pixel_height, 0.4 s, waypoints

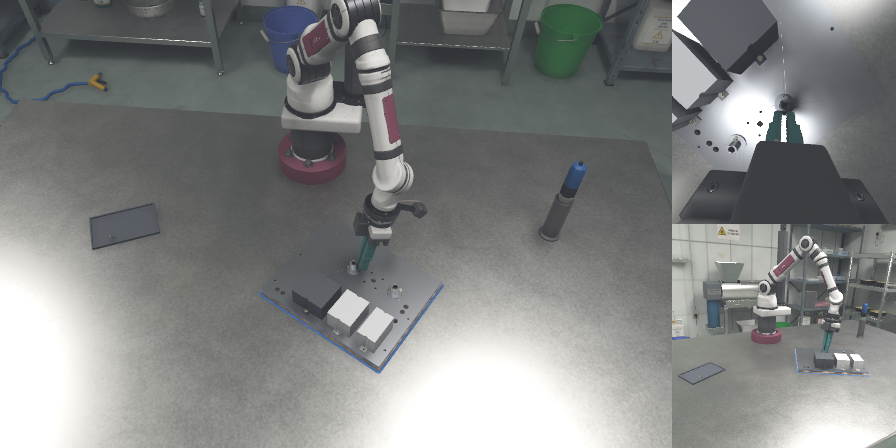R 57 929 701, -18 98 -4, -15 1 99, 6. Camera 965, 0 76 65, 100 0 0

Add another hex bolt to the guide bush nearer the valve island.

R362262032500500500515
